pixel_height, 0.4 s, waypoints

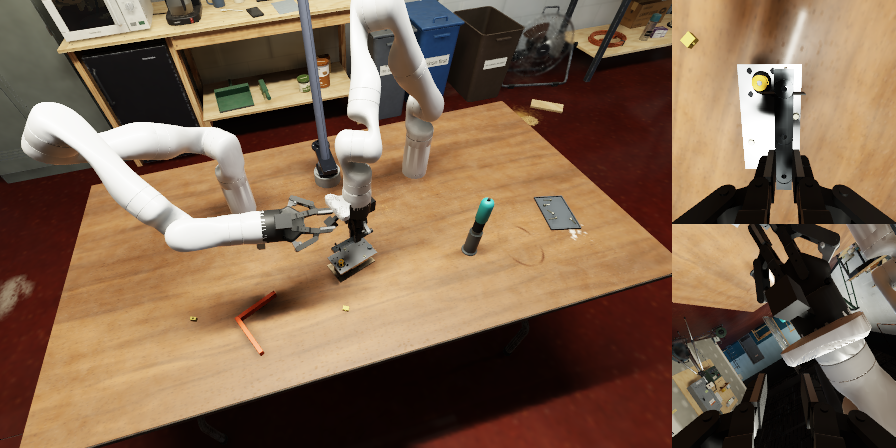R -63 633 551, 96 17 24, -11 -53 84, 31. L 13 798 642, -4 100 0, -55 -2 84, 14. Camera 923, -4 76 65, 100 5 0

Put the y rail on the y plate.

R323220291500500500500 L354239094500500496487
